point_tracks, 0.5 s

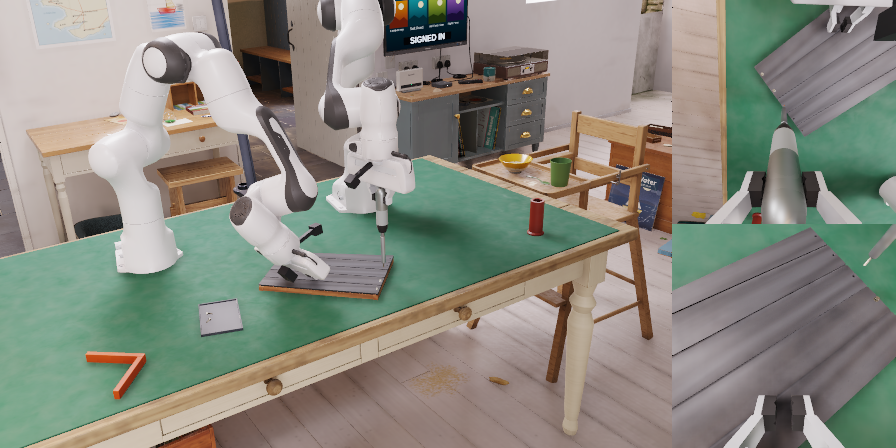R -63 125 1689, 55 56 62, 65 18 -74, 12. L 111 -66 1639, 5 92 38, -66 -26 71, 30. Camera 797, -5 -92 -38
0: (281.9, 246.9, 1.614)
1: (306.3, 271.0, 1.700)
2: (314.1, 273.8, 1.677)
10: (378.7, 149.3, 1.593)
11: (373.1, 194.1, 1.657)
12: (387.4, 198.7, 1.621)

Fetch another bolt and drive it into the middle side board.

0: (282.5, 248.8, 1.617)
1: (306.8, 272.8, 1.703)
2: (314.6, 275.7, 1.679)
10: (378.6, 150.8, 1.595)
11: (377.3, 196.8, 1.648)
12: (383.0, 198.7, 1.634)
